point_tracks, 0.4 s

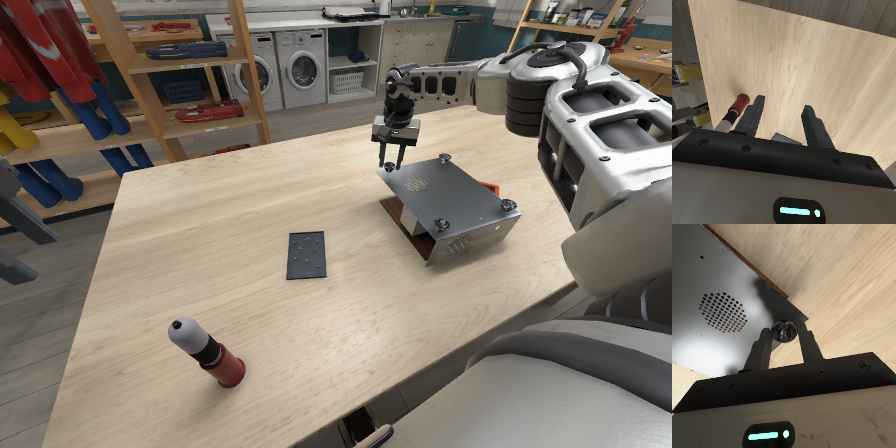R 151 -170 674, 4 64 77, -96 -19 20, 35. L -367 35 289, 0 70 71, -37 -66 65, 52. Base. Head -27 45. Camera 498, 0 -71 -71
0: (395.9, 120.8, 0.582)
1: (399.1, 163.6, 0.668)
2: (379.3, 160.9, 0.679)
10: (-97.3, 164.4, 0.204)
11: (42.7, 231.4, 0.313)
12: (14.6, 276.2, 0.266)
base: (0.000, 0.000, 0.000)
head: (-0.479, 0.787)

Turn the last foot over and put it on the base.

0: (394.8, 123.0, 0.585)
1: (397.6, 165.1, 0.672)
2: (379.2, 162.7, 0.682)
10: (-97.6, 165.2, 0.204)
11: (42.1, 231.9, 0.313)
12: (14.7, 276.8, 0.266)
